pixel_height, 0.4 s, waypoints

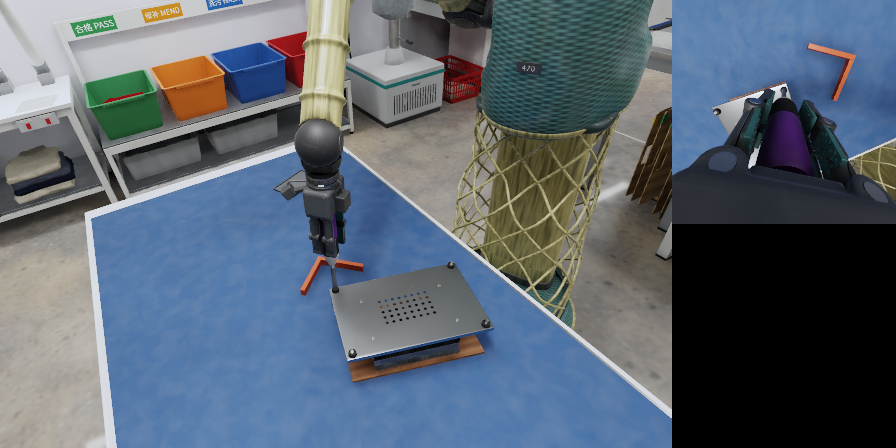R -68 589 698, -2 100 0, 40 1 92, 35. Base. Camera 831, -6 61 79, 100 9 0

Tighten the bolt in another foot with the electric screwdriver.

R328235256501500500490 B500500500
